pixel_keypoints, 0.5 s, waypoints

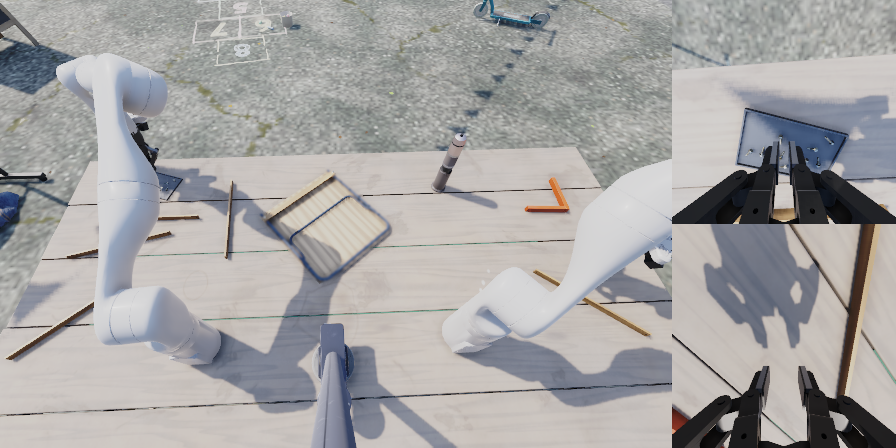R 695 98 825, 0 52 85, -61 67 -42, 32. L -625 -191 997, 0 58 82, 100 2 -1, 10. Camera 811, 0 -52 -85

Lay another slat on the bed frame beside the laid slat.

R785520500752542500747562500 L293373511318417510309417510
